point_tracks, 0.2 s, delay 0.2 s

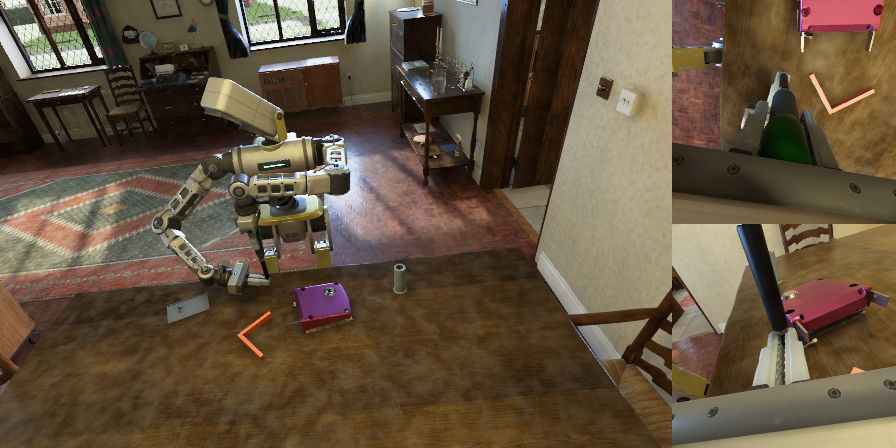R -246 201 1325, 100 10 0, -6 58 -81, 5. L -258 59 1225, 12 82 57, 2 57 -82, 34. Base. Camera 987, -11 -82 -57
0: (231.4, 276.8, 1.325)
1: (266.0, 277.6, 1.335)
2: (264.5, 282.6, 1.315)
10: (246.6, 210.4, 1.158)
11: (254.6, 246.2, 1.203)
12: (257.2, 236.2, 1.248)
base: (0.000, 0.000, 0.000)

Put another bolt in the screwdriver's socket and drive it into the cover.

0: (231.3, 276.1, 1.323)
1: (265.7, 277.5, 1.332)
2: (264.6, 281.5, 1.315)
10: (246.6, 210.1, 1.157)
11: (254.8, 244.9, 1.206)
12: (256.9, 236.7, 1.243)
